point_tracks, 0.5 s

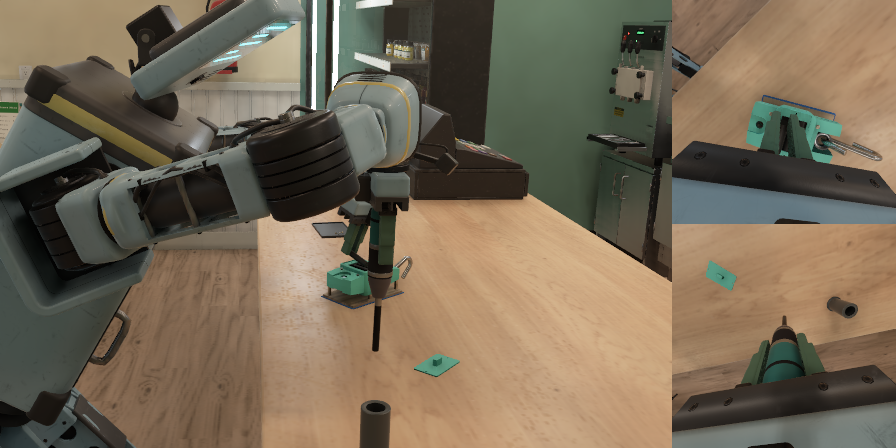R 68 40 1093, -2 97 26, 9 26 -96, 36. L 31 53 1651, -33 88 34, 70 -2 72, 12. Base. Camera 578, 2 -97 -26
0: (385.6, 168.6, 1.062)
1: (379.4, 244.8, 1.120)
2: (385.4, 256.1, 1.066)
10: (368.0, 198.2, 1.610)
11: (354.1, 246.9, 1.662)
12: (344.2, 247.5, 1.640)
base: (0.000, 0.000, 0.000)

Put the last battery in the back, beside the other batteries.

0: (385.5, 167.7, 1.062)
1: (381.1, 247.4, 1.102)
2: (383.3, 251.5, 1.083)
10: (368.4, 206.0, 1.614)
11: (353.6, 254.2, 1.665)
12: (345.0, 254.7, 1.646)
